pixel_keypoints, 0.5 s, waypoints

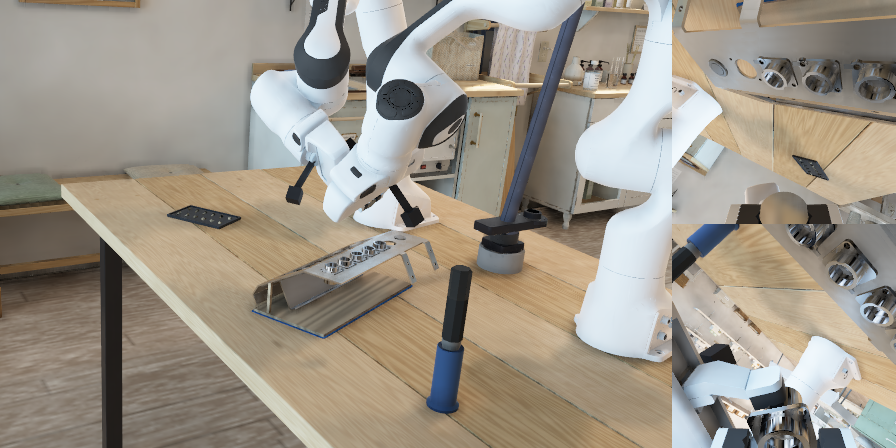R 39 -62 1385, 63 71 -30, 7 34 94, 34. L 59 -44 1369, -12 49 86, -76 52 -40, 22. Camera 595, 8 -95 -31

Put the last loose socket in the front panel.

R479380501520444512520451489 L544405501528466504536458497
